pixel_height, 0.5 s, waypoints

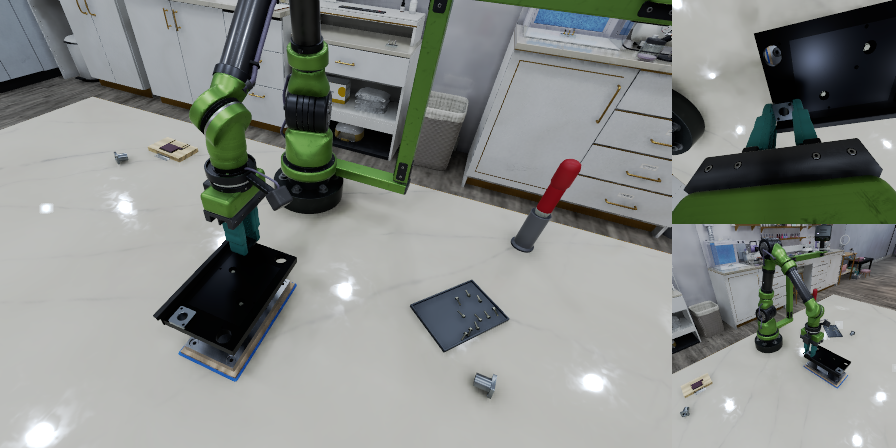R -130 401 397, 1 100 2, -38 2 -93, 26. Camera 500, 4 67 74, 100 -6 0

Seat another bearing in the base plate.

R244239097500500500474
